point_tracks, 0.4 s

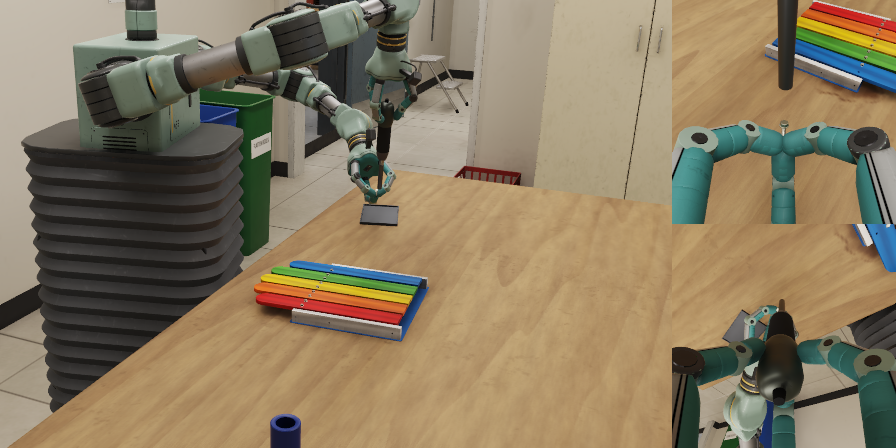R 103 -234 1646, -5 84 54, -100 -3 -6, 28, tips 0 -25 144, 18 10 143, -18 10 143. L 92 -62 1784, 19 77 -61, -78 -26 -57, 0, tips 0 7 133, 7 -4 133, -6 -4 132. Base. Camera 1421, 2 -94 -34
0: (388.5, 59.7, 1.581)
1: (394.6, 113.7, 1.648)
2: (372.1, 113.0, 1.645)
3: (0.000, -0.025, 0.144)
4: (0.018, 0.010, 0.143)
5: (-0.018, 0.010, 0.143)
10: (363.6, 158.6, 1.857)
11: (371.6, 194.8, 1.778)
12: (378.1, 197.1, 1.790)
13: (0.000, 0.007, 0.133)
14: (0.007, -0.004, 0.133)
15: (-0.006, -0.004, 0.132)
base: (0.000, 0.000, 0.000)

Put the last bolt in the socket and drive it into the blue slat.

0: (386.7, 59.0, 1.565)
1: (389.7, 113.1, 1.633)
2: (374.0, 112.6, 1.631)
3: (-0.001, -0.010, 0.137)
4: (0.006, 0.003, 0.137)
5: (0.000, -0.004, 0.131)
10: (362.1, 158.0, 1.845)
11: (370.0, 194.7, 1.767)
12: (376.6, 197.0, 1.778)
13: (0.000, 0.002, 0.130)
14: (0.002, -0.001, 0.129)
15: (-0.001, -0.001, 0.129)
base: (0.000, 0.000, -0.001)
